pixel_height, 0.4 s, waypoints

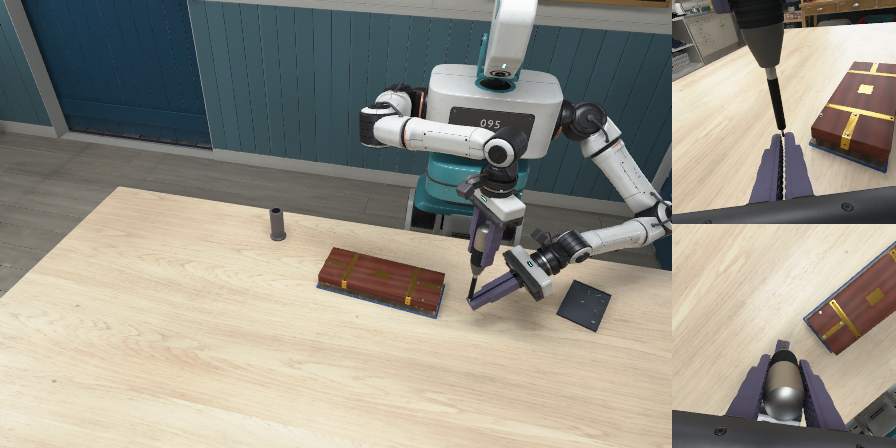R 312 700 780, 1 100 0, -37 0 93, 37. L 325 854 783, -86 44 -25, -28 0 96, 4. Base. Camera 938, 0 62 78, 100 0 0

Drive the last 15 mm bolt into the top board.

R483239275500500500463 L473301084500500500503 B500500500
